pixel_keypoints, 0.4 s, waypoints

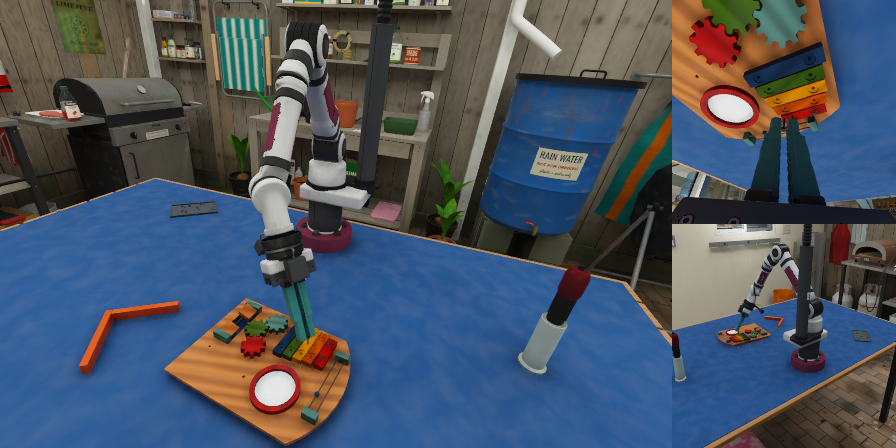R -53 185 533, 23 97 12, 81 -25 53, 6. Camera 485, 7 -89 -46

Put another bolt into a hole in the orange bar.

R456576510467678510477669506
